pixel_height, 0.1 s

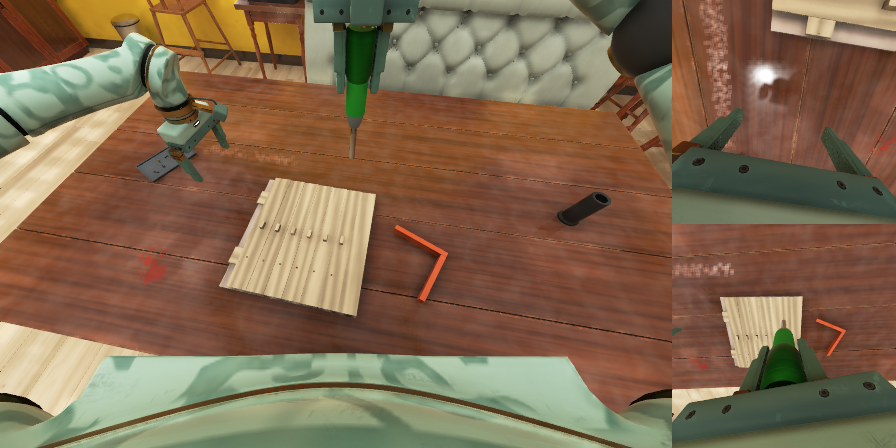R 31 176 337, 0 100 -1, 100 0 0, 37. L -315 406 422, -1 100 0, -30 0 -95, 110. Base. Head 0 60. Camera 499, 0 87 50, 100 0 0

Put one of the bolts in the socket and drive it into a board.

R356080324500500500483 L210159094500500500500 B498517492
